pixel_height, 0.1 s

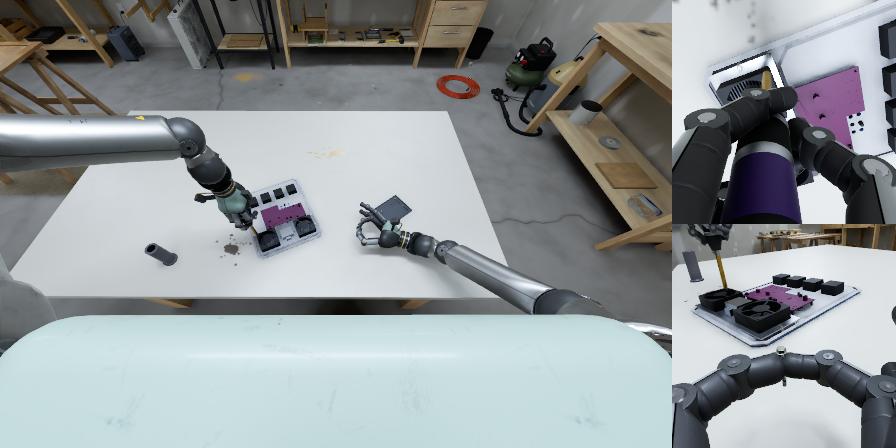R 73 679 380, -94 3 34, 34 1 94, 0, tips 0 -8 129, 23 77 145, 0 5 131, -23 78 145. L -281 606 377, 4 100 7, -1 -7 100, 24, tips 0 9 144, 23 -1 146, 0 -33 146, -23 10 140. Base. Head 0 60. Camera 749, 0 87 50, 100 0 0

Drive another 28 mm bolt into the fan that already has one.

R356225069500500500501t500505496i500500500m500495498r500501500 L247216140500500500485t500478488i500500500m500525493r500501500 B500500500
